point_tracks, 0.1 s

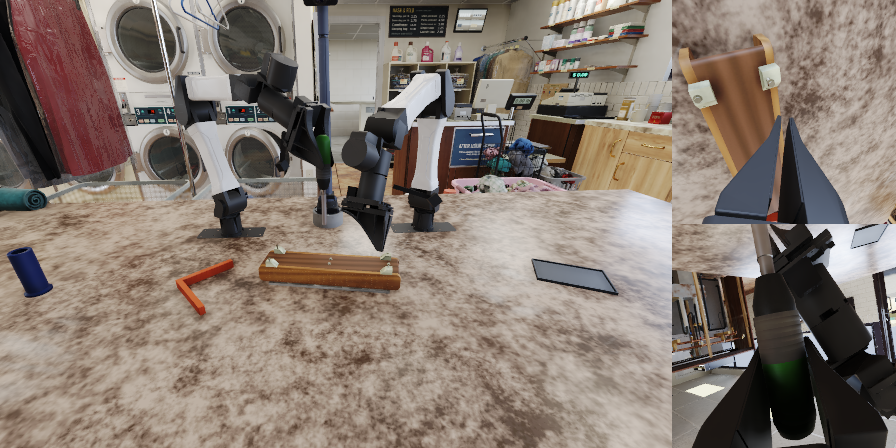R -25 -129 642, 75 61 -27, 55 -34 76, 33. L 94 46 632, -19 98 5, -39 -3 -92, 7. Camera 1167, -1 -91 -41
0: (284.0, 132.9, 0.674)
1: (316.0, 165.0, 0.622)
2: (330.5, 160.3, 0.662)
10: (391.1, 188.5, 0.626)
11: (378.1, 245.1, 0.620)
12: (381.3, 244.6, 0.645)

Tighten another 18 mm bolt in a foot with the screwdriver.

0: (284.8, 131.9, 0.671)
1: (317.8, 164.5, 0.622)
2: (329.5, 161.0, 0.655)
10: (392.5, 191.1, 0.652)
11: (374.6, 243.2, 0.632)
12: (377.9, 244.9, 0.649)
